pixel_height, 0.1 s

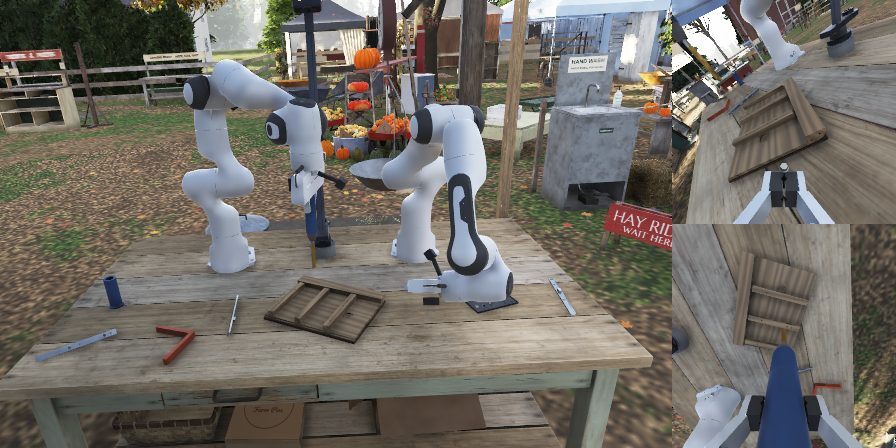R -95 425 1188, -1 100 0, -23 0 -97, 32. L 184 687 1162, -85 25 47, 53 46 71, 2. Camera 798, -2 38 93, 100 5 0

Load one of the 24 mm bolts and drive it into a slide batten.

R328205372500494499468 L400286115529495497498
